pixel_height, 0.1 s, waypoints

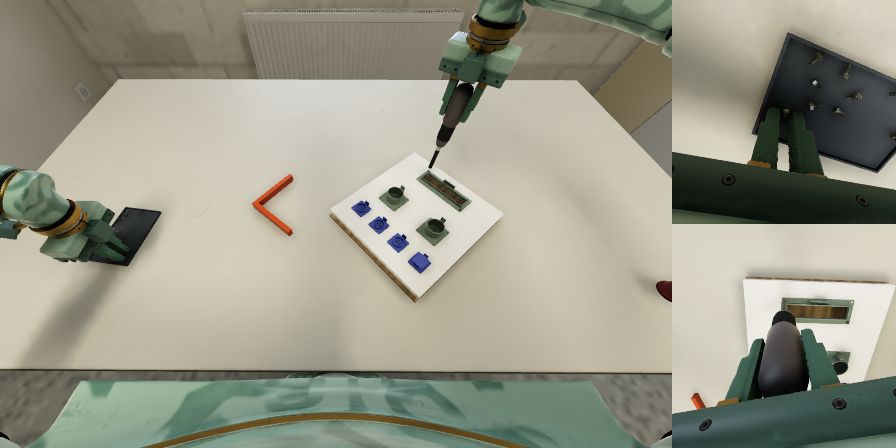R 245 302 461, 0 100 0, 82 0 -57, 34. L -486 496 234, 0 100 0, 0 0 100, 11. Base. Head 0 58. Camera 511, 0 85 53, 100 0 0

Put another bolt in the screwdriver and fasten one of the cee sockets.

R454110210500501501466 L118252015500500500496 B500500500 E501500
